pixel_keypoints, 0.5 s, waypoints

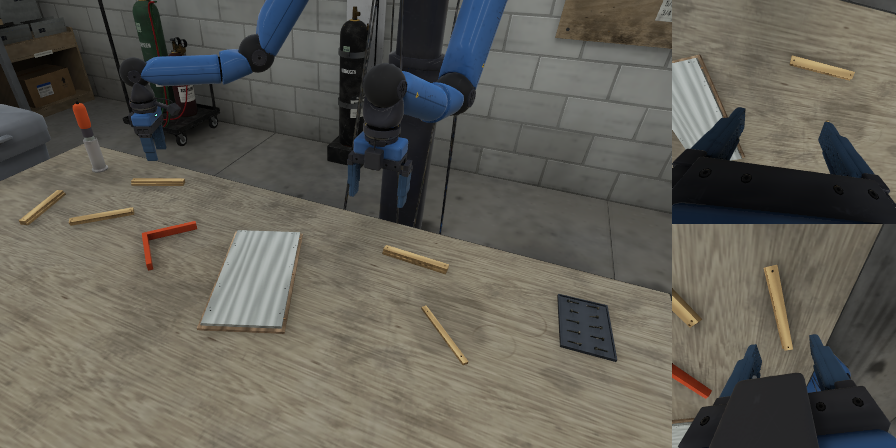R -522 -213 1257, 0 81 58, 1 -58 81, 64. L 86 -62 890, 0 82 58, 91 24 -34, 94. Base. Camera 665, 1 -82 -58

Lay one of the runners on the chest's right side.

R313351519319418519329398518 L543401528
